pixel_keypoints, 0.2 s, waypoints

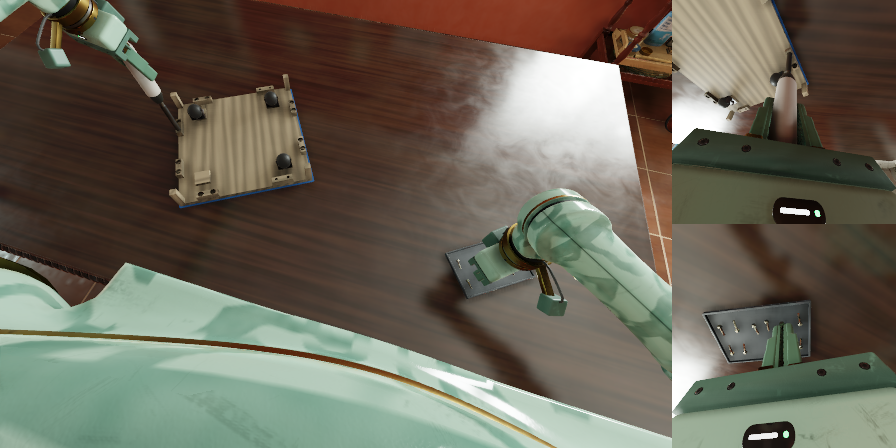R 278 93 547, 0 43 90, -92 35 -17, 3. L -384 -304 573, 13 17 98, -89 -41 19, 30. Base. Camera 1323, 0 -44 -90

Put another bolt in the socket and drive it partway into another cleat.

R681539500651567501639576499 L246191501303268496310272506
